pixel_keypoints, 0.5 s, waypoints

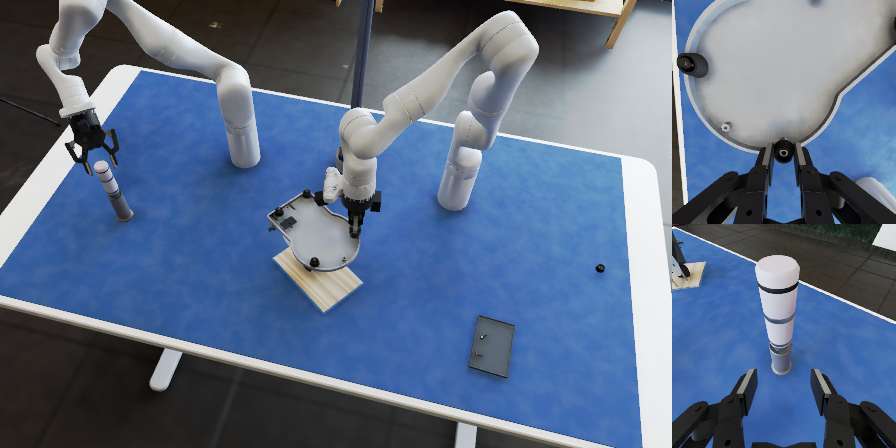R -654 -164 1542, 32 94 12, -90 34 -27, 58. L 46 5 1332, -2 59 81, 7 -81 59, 22. Camera 1309, 2 -59 -81

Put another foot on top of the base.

R250349500280404500252417500 L519460509517501503518511513
